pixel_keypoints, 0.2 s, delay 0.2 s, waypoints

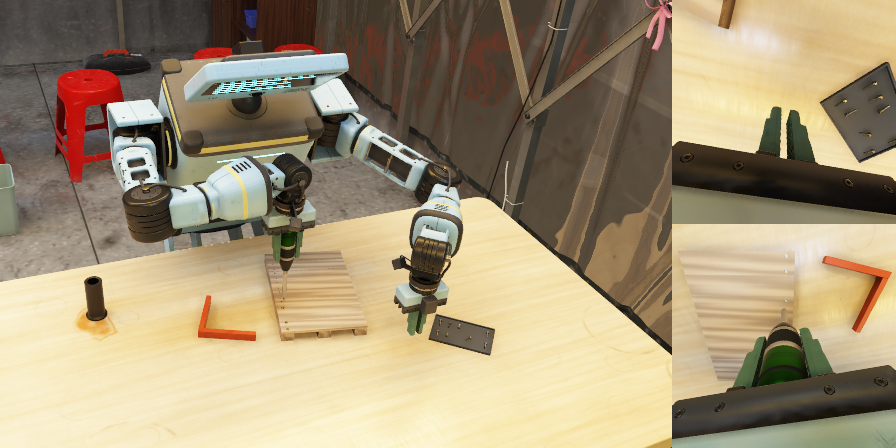R -114 67 1690, -8 84 53, -90 16 -40, 38. L 181 239 1690, -9 84 54, 91 -15 39, 9. Base. Camera 1150, 9 -84 -54

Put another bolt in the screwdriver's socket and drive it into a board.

R450475505451540500443541509 L585592500584651501571656499 B499500500
